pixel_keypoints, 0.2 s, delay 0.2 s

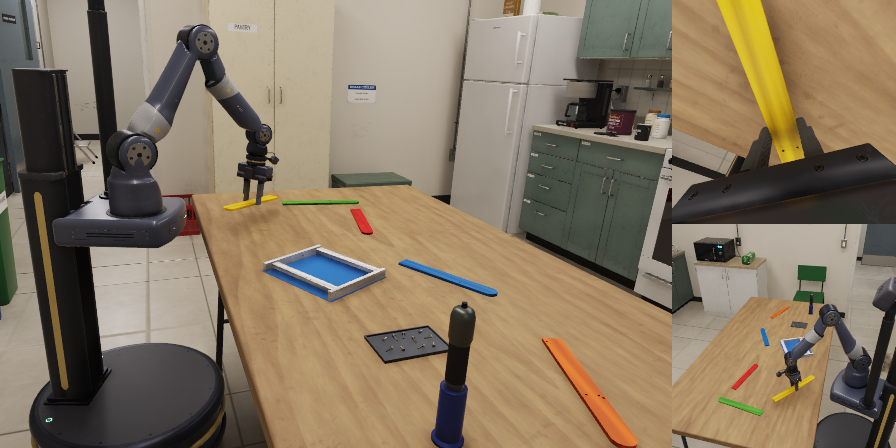R -284 -81 1702, -13 96 23, 92 21 -33, 37. Base. Camera 522, 4 -95 -30

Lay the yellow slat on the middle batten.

R436418454429469462432474448
